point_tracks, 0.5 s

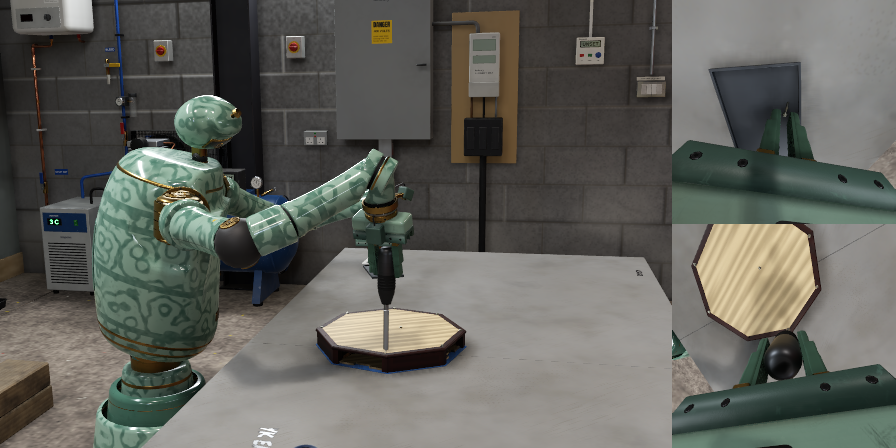R 103 91 1605, 13 90 42, 89 9 -46, 36. L 118 134 2424, 2 98 20, -99 -1 15, 11. Base. Camera 1373, -2 -98 -19
0: (380.4, 214.2, 1.555)
1: (374.0, 266.7, 1.618)
2: (399.5, 269.8, 1.592)
10: (373.7, 228.6, 2.400)
11: (369.0, 267.3, 2.426)
12: (379.1, 267.5, 2.422)
base: (0.000, 0.000, 0.000)

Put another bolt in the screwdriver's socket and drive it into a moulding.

0: (379.7, 215.6, 1.556)
1: (376.1, 268.3, 1.617)
2: (397.0, 270.8, 1.596)
10: (373.8, 228.6, 2.400)
11: (369.1, 267.4, 2.426)
12: (379.2, 267.6, 2.422)
